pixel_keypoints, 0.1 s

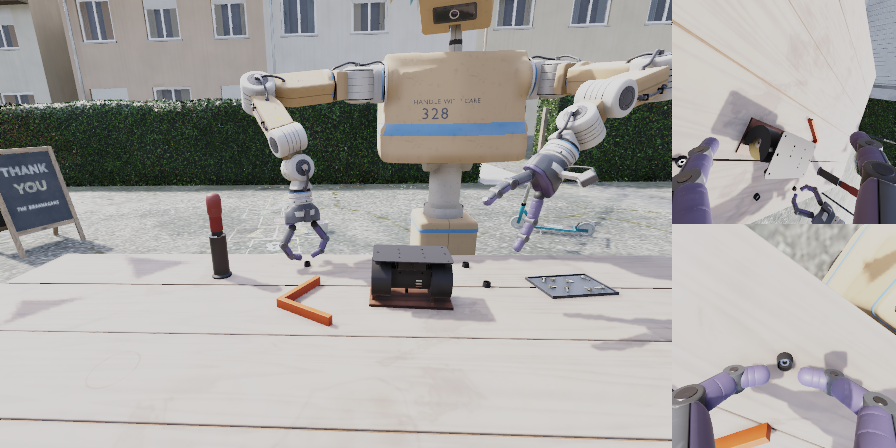R -76 92 921, 9 98 17, 89 -15 42, 24, tips 0 -21 130, 0 20 130. L 309 -2 647, -64 77 -7, -62 -57 -55, 126, tips 0 75 146, 0 -74 147. Base. Camera 366, -2 -96 -28

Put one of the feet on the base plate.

R465486503461558500479552504i500500500 L706423500t500500500 B500500500
